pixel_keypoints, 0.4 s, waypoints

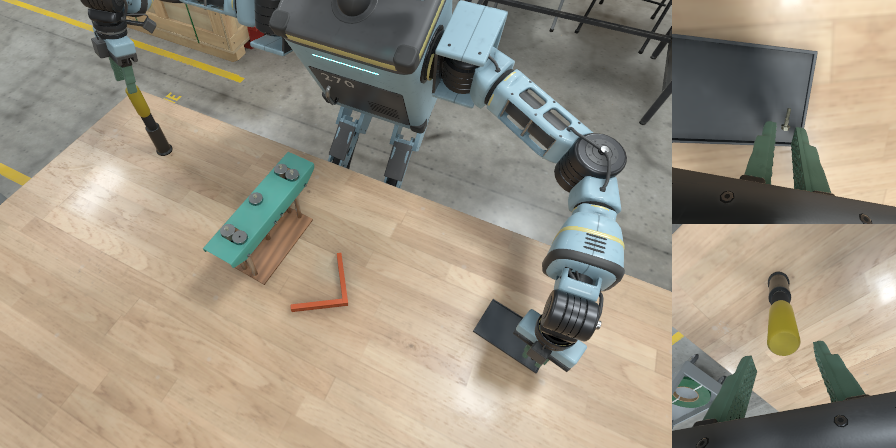R -528 -357 1022, -14 66 74, 68 61 -42, 58. L 415 278 853, 10 60 80, 70 53 -48, 17. Base. Camera 901, -2 -54 -84

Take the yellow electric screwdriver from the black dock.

R277215500 L713665509703706507686688507 B500500500
